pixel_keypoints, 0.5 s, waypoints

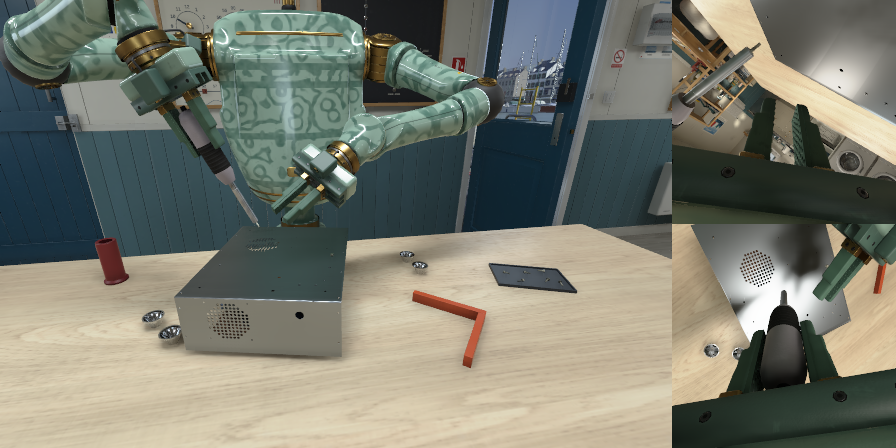R -203 -125 489, 40 80 44, 90 -27 -33, 31. L -85 -21 521, -67 67 -32, 74 62 -27, 18. Base. Camera 364, -1 -94 -35

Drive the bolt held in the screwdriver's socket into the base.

R346266511361394481374394507 L497414500 B500500500
